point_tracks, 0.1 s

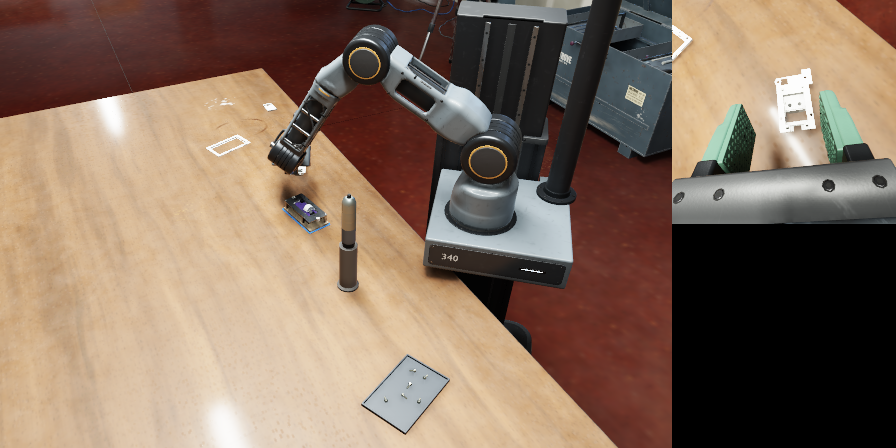R -111 -183 1639, 3 -11 99, 100 3 -2, 58. Base. Camera 934, 0 -79 -61
0: (288.9, 154.5, 1.520)
1: (278.8, 154.3, 1.640)
2: (308.0, 155.1, 1.639)
base: (0.000, 0.000, 0.000)

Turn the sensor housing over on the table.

0: (291.6, 155.4, 1.531)
1: (281.7, 155.2, 1.652)
2: (310.7, 155.7, 1.649)
